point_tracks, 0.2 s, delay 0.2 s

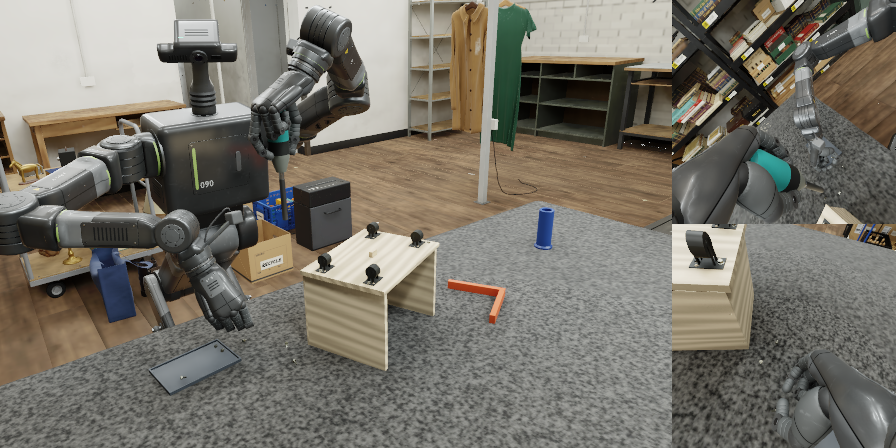R -184 187 1037, 20 63 75, 53 58 -62, 1, tips 18 35 106, 18 59 108, 7 43 74, -10 40 66, -21 39 60. L -106 -132 931, 5 93 36, 87 -21 44, 29, tips 15 -20 124, 23 -64 126, 7 -64 125, -10 -43 56, -22 -42 51. Base. Camera 600, -4 -93 -35
0: (221.1, 284.5, 0.946)
1: (240.6, 313.2, 1.043)
2: (245.1, 320.5, 1.030)
3: (0.018, 0.035, 0.106)
4: (0.018, 0.059, 0.108)
5: (0.007, 0.043, 0.074)
6: (-0.010, 0.040, 0.066)
7: (-0.021, 0.039, 0.060)
10: (269.7, 80.4, 0.888)
11: (288.6, 147.3, 0.942)
12: (263.4, 151.5, 0.920)
13: (0.015, -0.020, 0.124)
14: (0.023, -0.064, 0.126)
15: (0.007, -0.064, 0.125)
16: (-0.010, -0.043, 0.056)
17: (-0.022, -0.042, 0.051)
base: (0.000, 0.000, 0.000)

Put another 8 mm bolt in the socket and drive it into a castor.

0: (229.8, 276.7, 0.989)
1: (235.5, 323.9, 1.052)
2: (243.0, 327.3, 1.042)
4: (0.018, 0.058, 0.107)
6: (-0.010, 0.040, 0.065)
10: (269.5, 79.7, 0.888)
11: (284.7, 147.3, 0.938)
12: (267.1, 150.2, 0.923)
13: (0.016, -0.047, 0.116)
14: (0.021, -0.050, 0.121)
15: (0.007, -0.053, 0.120)
17: (-0.021, -0.041, 0.051)
